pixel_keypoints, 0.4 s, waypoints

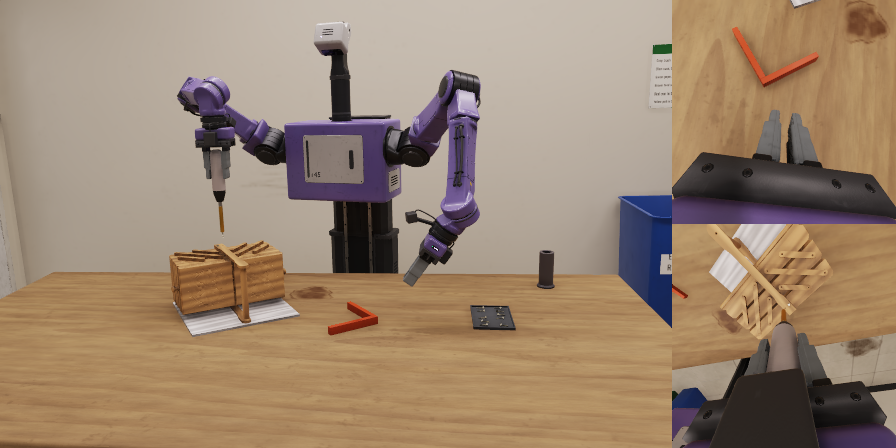R -316 -134 1653, 4 98 21, -99 0 15, 36. L 182 133 1509, -53 80 27, 17 -21 96, 14. Base. Camera 1324, -4 -98 -21

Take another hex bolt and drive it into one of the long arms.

R378360502385427503377427500 L634532483623599479623604483 B500500500
